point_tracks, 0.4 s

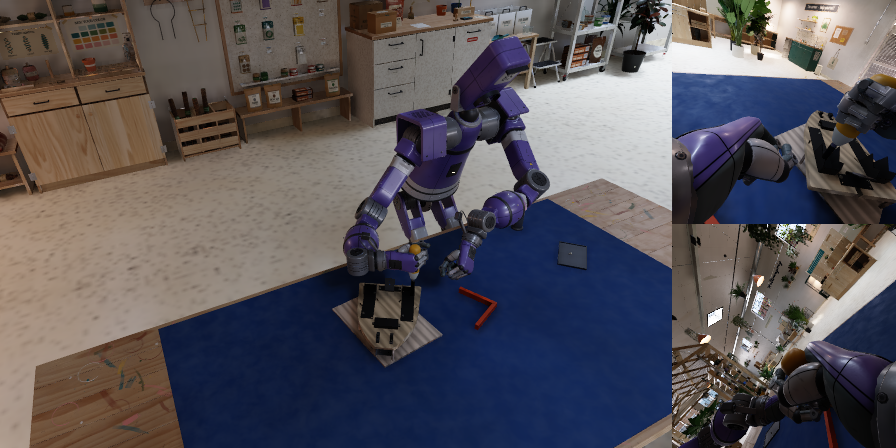R 283 72 1481, 81 -37 44, 57 39 -72, 0, tips 36 63 103, 20 35 70, 5 34 69, -9 32 64. L 339 166 1542, -69 60 40, -12 -65 75, 0, tips 35 -65 102, 21 -42 64, 5 -40 64, -10 -38 58. Base. Camera 1104, -5 -84 -54
0: (397.2, 262.1, 1.428)
1: (424.2, 244.8, 1.488)
2: (428.8, 247.5, 1.474)
3: (0.036, 0.063, 0.103)
4: (0.020, 0.035, 0.070)
5: (0.005, 0.034, 0.069)
6: (-0.009, 0.032, 0.064)
10: (470.1, 253.3, 1.493)
11: (439.2, 272.4, 1.549)
12: (441.0, 276.9, 1.534)
13: (0.035, -0.065, 0.102)
14: (0.021, -0.042, 0.064)
15: (0.005, -0.040, 0.064)
16: (-0.010, -0.038, 0.058)
base: (0.000, 0.000, 0.000)

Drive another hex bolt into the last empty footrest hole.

0: (397.2, 261.3, 1.426)
1: (424.3, 243.9, 1.486)
2: (428.9, 246.7, 1.472)
3: (0.034, 0.066, 0.101)
4: (0.021, 0.044, 0.057)
5: (0.006, 0.045, 0.061)
6: (-0.010, 0.041, 0.053)
10: (470.1, 253.4, 1.493)
11: (439.2, 272.5, 1.549)
12: (441.0, 277.1, 1.534)
14: (0.021, -0.042, 0.065)
16: (-0.010, -0.038, 0.059)
